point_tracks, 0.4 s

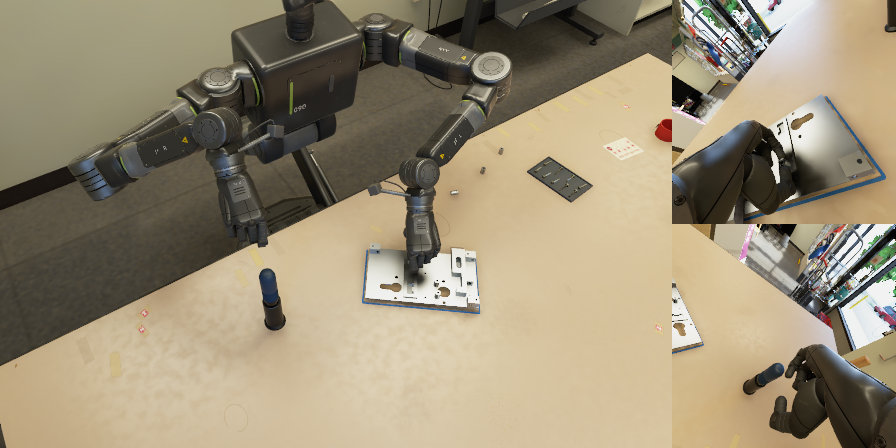R -157 22 1051, 0 64 77, 39 70 -60, 16, tips 17 25 106, 17 69 108, 6 43 74, -10 40 66, -21 39 60. L 180 95 1268, 2 68 74, -5 -74 68, 2, tips 18 -33 106, 19 -57 108, 6 -44 65, -10 -42 57, -22 -41 52. Base. Camera 1057, 0 -64 -77
0: (247.3, 192.0, 0.959)
1: (252.5, 227.5, 1.062)
2: (258.0, 240.6, 1.041)
3: (0.017, 0.025, 0.106)
4: (0.017, 0.069, 0.108)
5: (0.006, 0.043, 0.074)
6: (-0.010, 0.040, 0.066)
7: (-0.021, 0.039, 0.060)
10: (415.4, 229.2, 1.179)
11: (410.0, 259.2, 1.275)
12: (411.4, 266.6, 1.260)
13: (0.018, -0.033, 0.106)
14: (0.019, -0.057, 0.108)
15: (0.006, -0.044, 0.065)
16: (-0.010, -0.042, 0.057)
17: (-0.022, -0.041, 0.052)
base: (0.000, 0.000, 0.000)

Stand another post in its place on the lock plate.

0: (247.3, 192.0, 0.959)
1: (252.6, 227.5, 1.062)
2: (258.0, 240.6, 1.041)
4: (0.017, 0.070, 0.108)
6: (-0.010, 0.040, 0.065)
7: (-0.021, 0.039, 0.059)
10: (415.5, 229.2, 1.179)
11: (409.8, 258.2, 1.277)
12: (411.6, 267.7, 1.258)
13: (0.018, -0.029, 0.106)
14: (0.018, -0.063, 0.108)
15: (0.006, -0.044, 0.067)
16: (-0.011, -0.042, 0.058)
17: (-0.021, -0.040, 0.053)
